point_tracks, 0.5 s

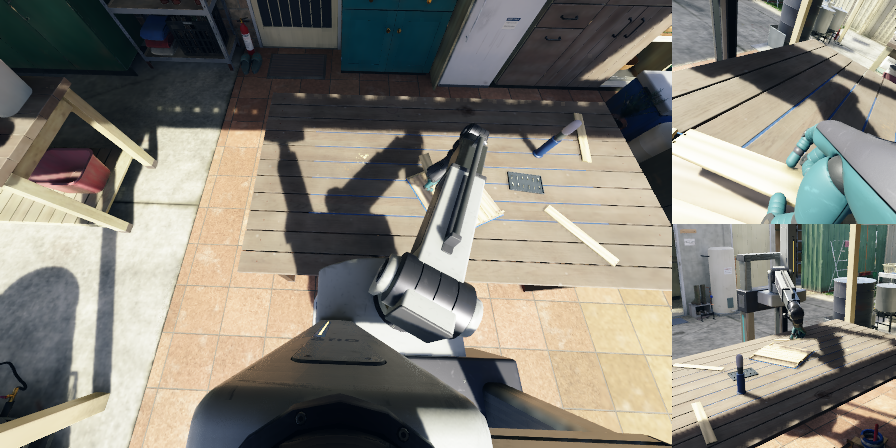R 415 -141 923, 24 57 79, -95 29 8, 13, tips 17 24 105, 18 72 104, 7 33 70, -8 29 64, -17 31 56. Base. Camera 884, 0 -36 -93
0: (439.5, 166.4, 0.828)
1: (439.7, 187.5, 0.921)
2: (431.9, 189.9, 0.924)
3: (0.017, 0.024, 0.105)
4: (0.018, 0.072, 0.104)
5: (0.007, 0.033, 0.070)
6: (-0.008, 0.029, 0.064)
7: (-0.017, 0.031, 0.056)
base: (0.000, 0.000, 0.000)

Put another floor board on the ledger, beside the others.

0: (441.0, 175.9, 0.864)
1: (441.9, 197.4, 0.949)
2: (437.5, 199.3, 0.949)
3: (0.017, 0.033, 0.102)
4: (0.018, 0.064, 0.101)
5: (0.007, 0.032, 0.070)
6: (-0.008, 0.029, 0.063)
7: (-0.016, 0.030, 0.057)
